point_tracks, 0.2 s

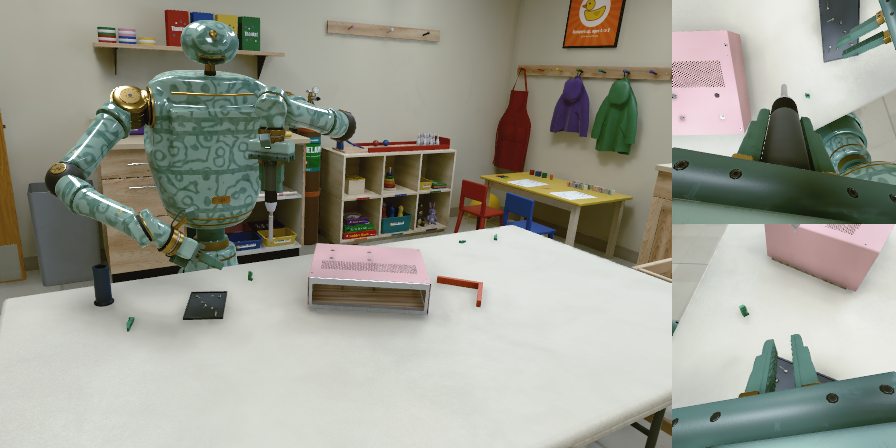R -312 105 1303, 68 46 57, 61 7 -79, 17. L -169 -97 1309, -4 96 29, -95 -12 27, 33. Base. Camera 600, 4 -95 -30
0: (175.7, 243.2, 1.235)
1: (212.4, 262.2, 1.318)
2: (218.5, 264.1, 1.289)
10: (270.8, 140.0, 1.275)
11: (261.3, 185.0, 1.316)
12: (279.8, 187.1, 1.302)
base: (0.000, 0.000, 0.000)

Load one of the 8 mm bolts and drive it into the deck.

0: (179.3, 241.1, 1.226)
1: (208.6, 270.1, 1.302)
2: (214.5, 271.3, 1.281)
10: (290.6, 141.9, 1.279)
11: (286.4, 187.3, 1.316)
12: (293.5, 188.1, 1.311)
